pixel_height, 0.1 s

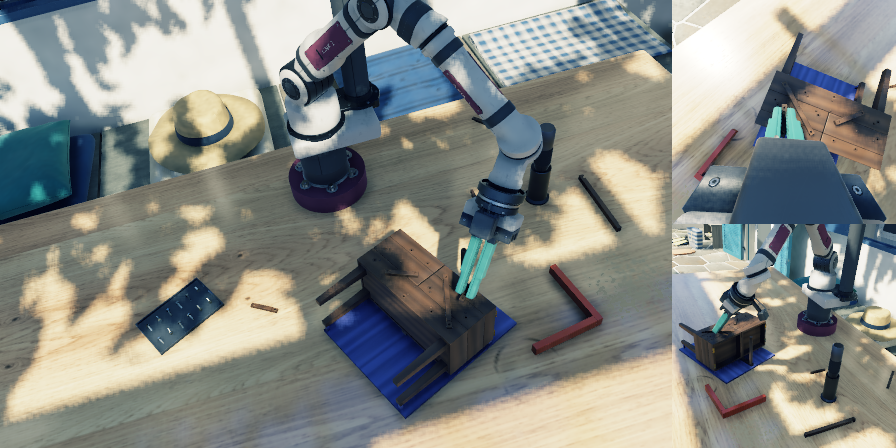R 93 798 553, -35 83 -44, -81 -3 59, 7. Camera 947, -11 74 66, 99 14 0

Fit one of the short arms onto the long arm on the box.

R472289139498502499493
